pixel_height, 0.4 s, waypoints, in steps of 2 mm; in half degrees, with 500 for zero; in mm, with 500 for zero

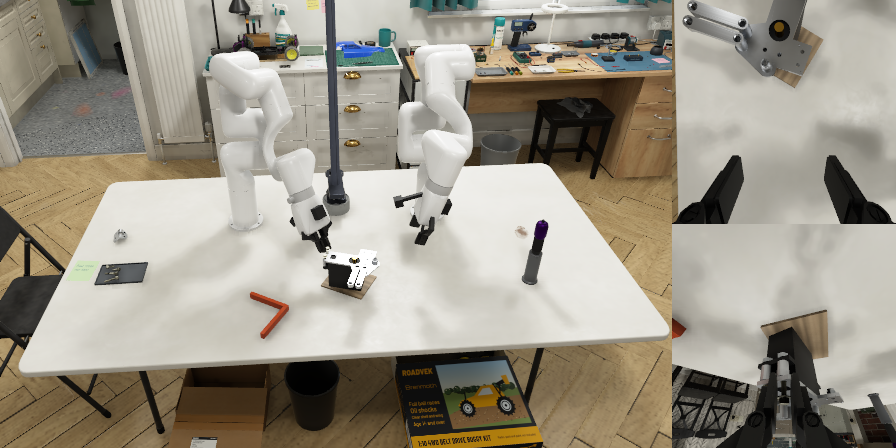R -57 1047 1384, 35 87 -34, 70 -1 71, 13. L 226 983 1354, -29 96 -2, -6 0 100, 80. Camera 1938, -1 58 82, 100 2 0

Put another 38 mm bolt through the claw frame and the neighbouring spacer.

R321243443501501500487
